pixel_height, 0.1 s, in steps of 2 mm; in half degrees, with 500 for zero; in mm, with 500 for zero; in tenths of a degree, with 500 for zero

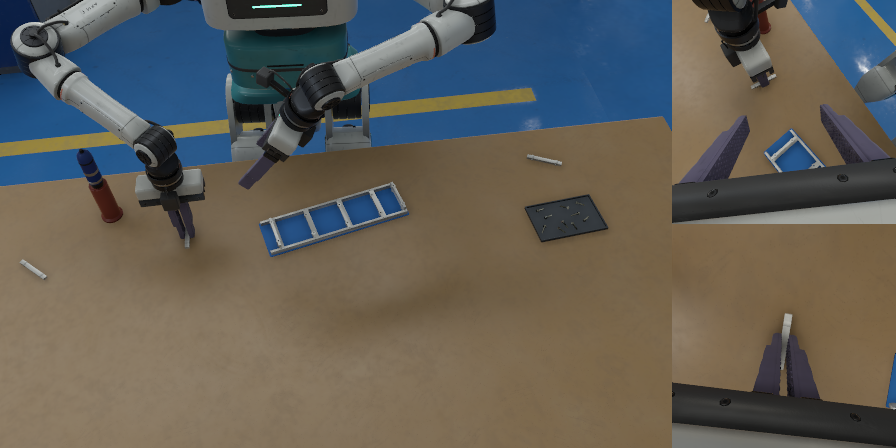R -380 1146 898, 0 100 0, 99 0 11, 8. L -203 950 909, -55 82 14, 25 0 97, 96. Base. Camera 1920, -4 78 62, 100 5 0

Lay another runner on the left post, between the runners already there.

R185227391500500500492 B500500500
